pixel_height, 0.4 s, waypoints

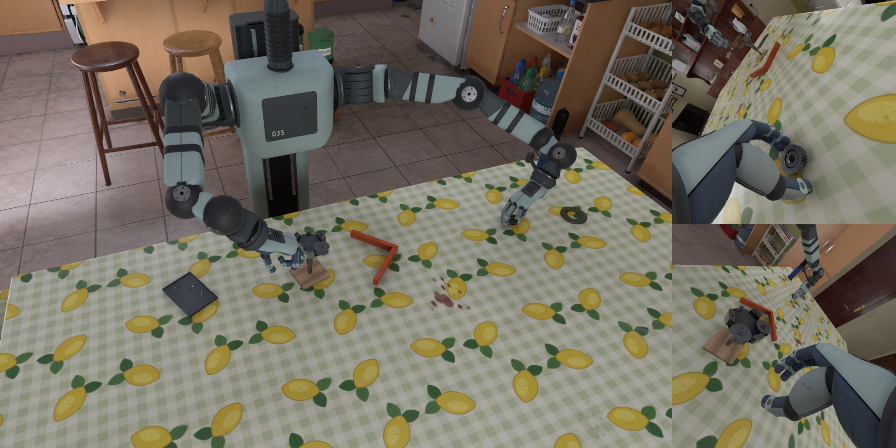R -103 727 663, 0 100 1, 95 0 31, 30, tips 12 18 105, 20 61 106, 5 61 105, -8 34 56. L 497 869 976, 0 100 0, 84 0 54, 51, tips 13 -8 105, 20 -71 105, 5 -72 105, -8 -34 55. Base. Camera 882, 1 68 74, 100 -1 0

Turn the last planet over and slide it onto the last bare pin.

R282265155500500499499t500500500m500500500r500500500 L512217011500501501499t500500500i500500500m500501500r500500500 B500499500
